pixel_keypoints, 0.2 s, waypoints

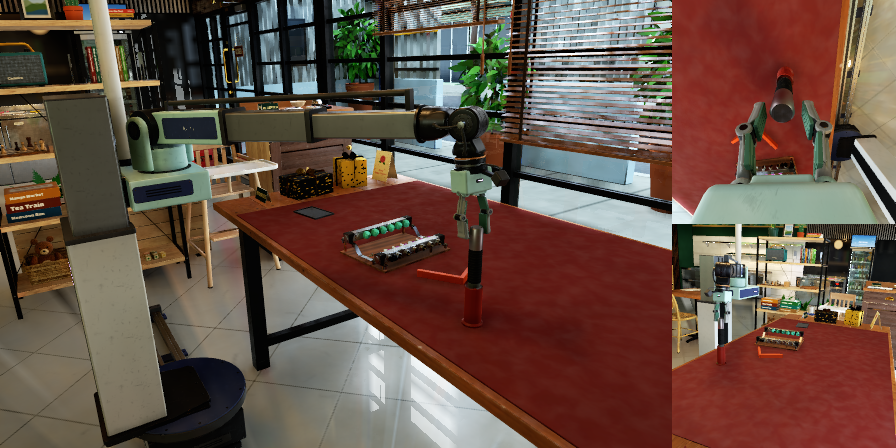R 300 12 1107, 11 97 22, -90 20 -40, 46. Base. Camera 593, -4 -95 -31

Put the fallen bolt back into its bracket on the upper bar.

R632405494647483494623491494 B500500500
